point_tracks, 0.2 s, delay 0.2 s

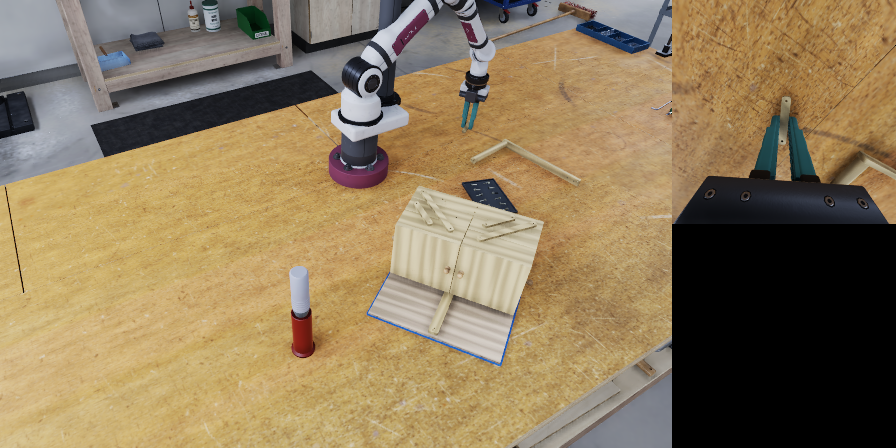R 424 -321 1658, -1 74 67, 89 32 -34, 12. Camera 880, 1 -74 -67
0: (473.5, 89.3, 1.577)
1: (461.6, 122.1, 1.663)
2: (471.3, 124.6, 1.652)

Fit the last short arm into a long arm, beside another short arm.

0: (474.2, 87.6, 1.571)
1: (464.3, 121.1, 1.655)
2: (470.4, 122.6, 1.648)
